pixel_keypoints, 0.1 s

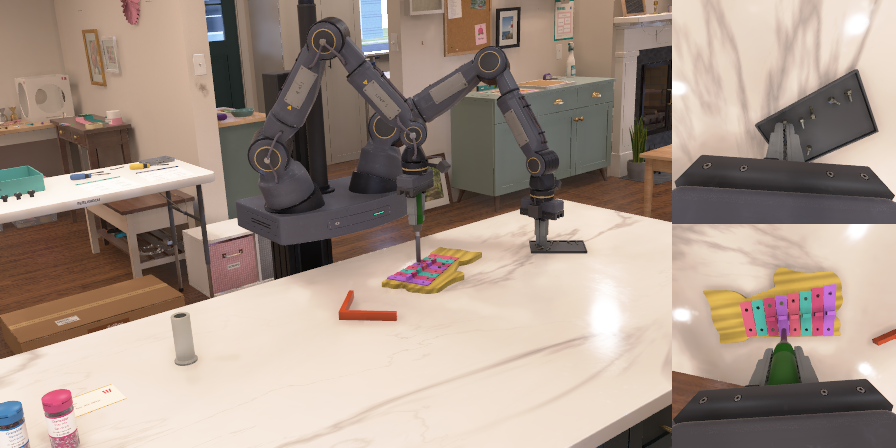R 208 -15 1886, 6 96 28, -57 27 -77, 29. L 578 47 2054, 7 96 28, 69 16 -71, 3. Base. Camera 1434, -7 -96 -28

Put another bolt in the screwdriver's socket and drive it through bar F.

R577418499580484493577487505 L703462500705524502700523499 B500500500
